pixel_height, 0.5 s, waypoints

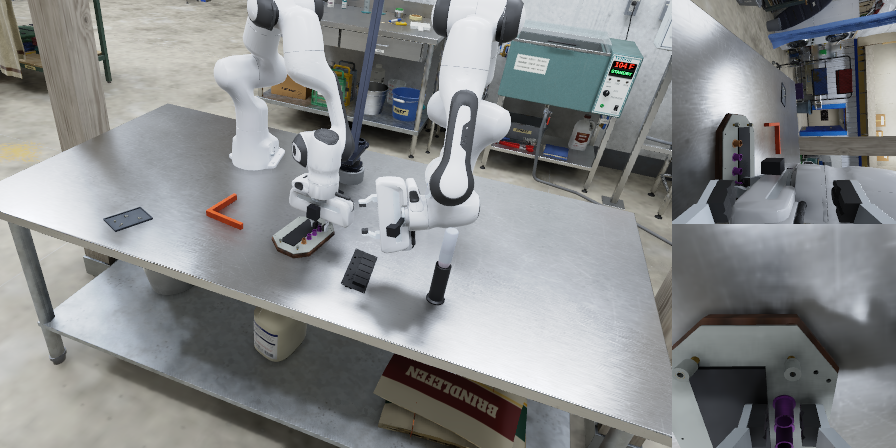R 20 810 1249, 0 100 -1, 85 -1 -52, 22. L 132 682 1103, -98 19 2, -19 -97 15, 66. Camera 842, 5 54 84, 100 -8 0

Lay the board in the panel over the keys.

R316214065 L362231126494503428514
